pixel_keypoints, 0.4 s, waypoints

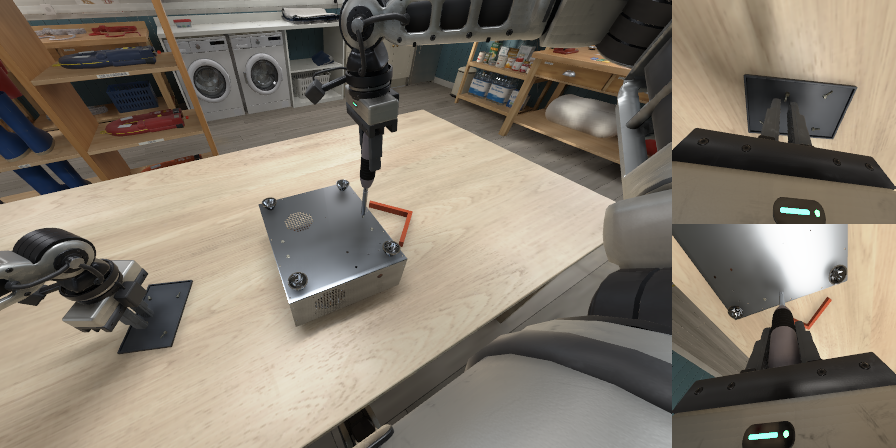R 67 -126 464, 12 67 73, -29 -68 68, 31. L -386 188 480, 0 71 71, -1 -71 71, 12. Base. Head -27 45. Camera 500, 0 -71 -71

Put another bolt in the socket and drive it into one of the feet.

R533302492536405517532398472 L266592500 B500500500
